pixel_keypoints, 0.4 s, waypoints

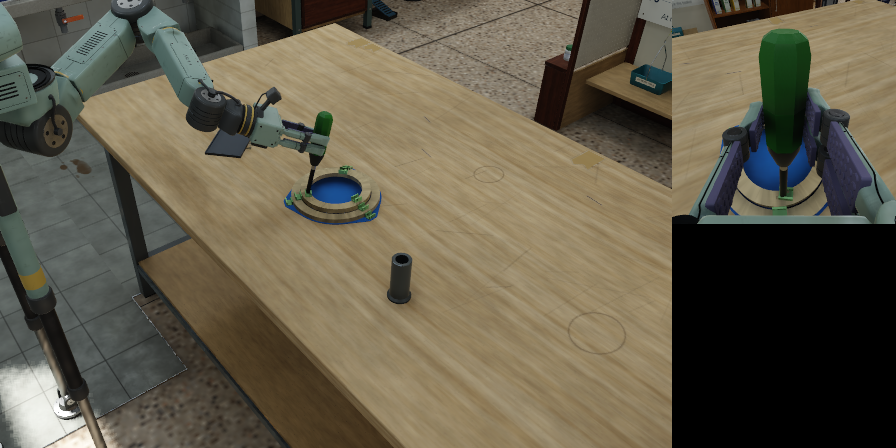R -43 -185 1447, 90 19 40, 20 63 -75, 33. Base. Camera 927, 0 -78 -62

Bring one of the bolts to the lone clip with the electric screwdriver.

R425352500475364496479379503
